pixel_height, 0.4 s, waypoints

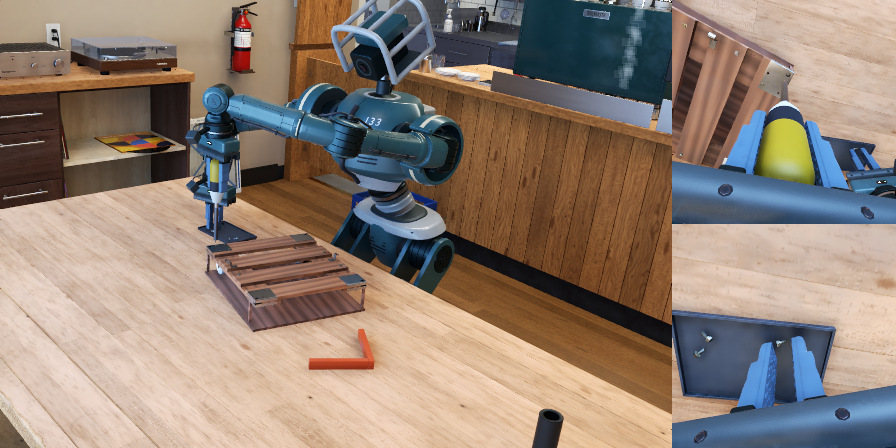R -283 780 1943, 0 100 -1, -91 0 41, 16. L -238 569 1677, 1 100 0, -69 1 73, 35. Base. Camera 803, 3 36 93, 100 -8 0

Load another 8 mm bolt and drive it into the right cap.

L217185230500500500465 B500500500
